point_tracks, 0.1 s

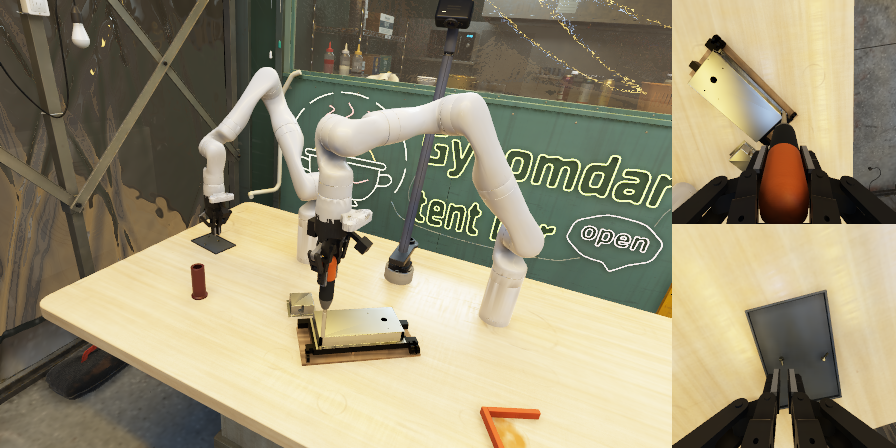R -460 20 1478, -8 91 42, -76 21 -61, 8. L -18 109 870, -8 90 42, -56 31 -77, 35. Camera 1484, 8 -91 -42
0: (213.7, 199.0, 1.428)
1: (218.6, 227.4, 1.487)
2: (211.7, 229.0, 1.469)
10: (331.1, 223.1, 0.820)
11: (319.8, 276.1, 0.849)
12: (333.7, 266.4, 0.891)

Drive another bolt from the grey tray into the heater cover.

0: (213.5, 199.6, 1.430)
1: (218.5, 227.8, 1.490)
2: (211.4, 229.6, 1.471)
10: (331.1, 222.5, 0.819)
11: (321.1, 274.8, 0.852)
12: (332.6, 266.7, 0.887)
